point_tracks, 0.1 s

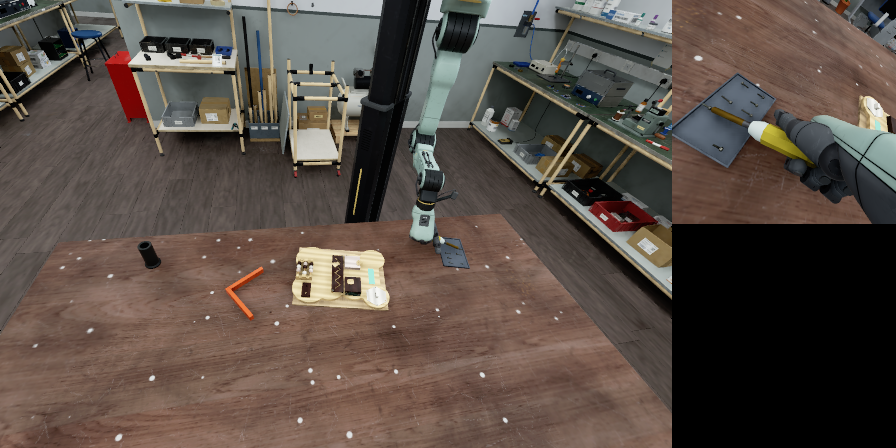R 321 59 1186, -2 40 92, -13 91 -40, 0, tips 80 114 95, 28 41 85, 7 39 69, -16 37 60. Base. Camera 1592, 9 -73 -68
0: (426.5, 226.3, 1.076)
1: (417.5, 235.9, 1.190)
2: (417.4, 240.7, 1.182)
3: (0.080, 0.114, 0.095)
4: (0.028, 0.041, 0.085)
5: (0.007, 0.039, 0.069)
6: (-0.016, 0.037, 0.060)
base: (0.000, 0.000, 0.000)

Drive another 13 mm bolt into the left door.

0: (425.4, 224.9, 1.072)
1: (416.5, 234.8, 1.186)
2: (416.4, 239.6, 1.178)
3: (0.079, 0.114, 0.096)
4: (0.028, 0.041, 0.082)
5: (0.006, 0.042, 0.068)
6: (-0.016, 0.042, 0.058)
base: (0.000, 0.000, -0.001)
